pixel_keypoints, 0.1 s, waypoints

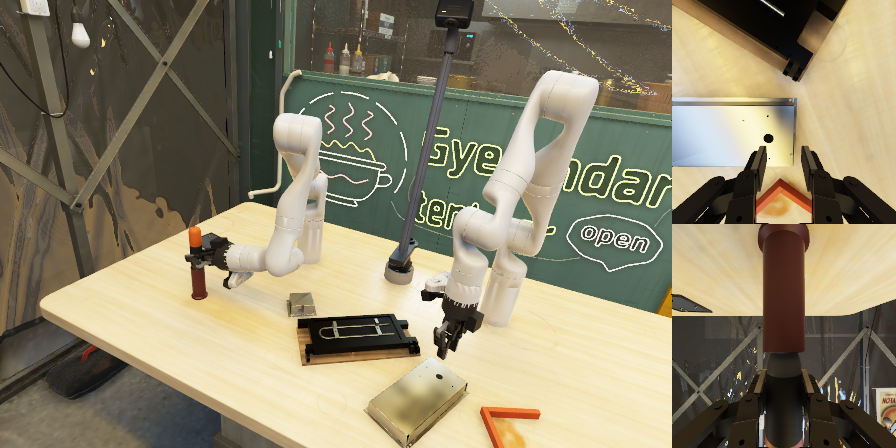R -404 92 1121, -89 -1 46, -43 34 -83, 34. L 266 288 911, -9 90 42, 75 -22 63, 38. Camera 1484, 8 -91 -42

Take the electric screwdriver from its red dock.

R392548500364543487359547513 L622617499617671500603686500
